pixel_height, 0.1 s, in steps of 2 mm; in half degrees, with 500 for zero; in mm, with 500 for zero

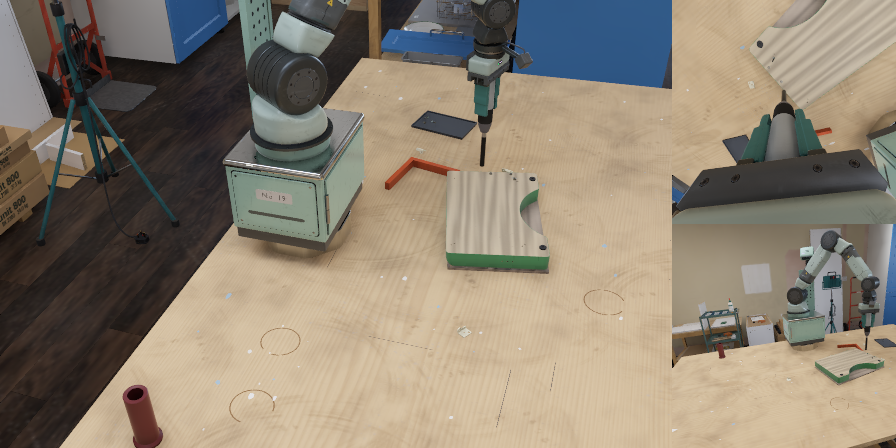R 292 779 1501, 1 100 0, -61 1 -79, 32. Camera 1749, -3 58 81, 100 5 0

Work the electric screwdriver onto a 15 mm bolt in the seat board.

R485105486500500500468
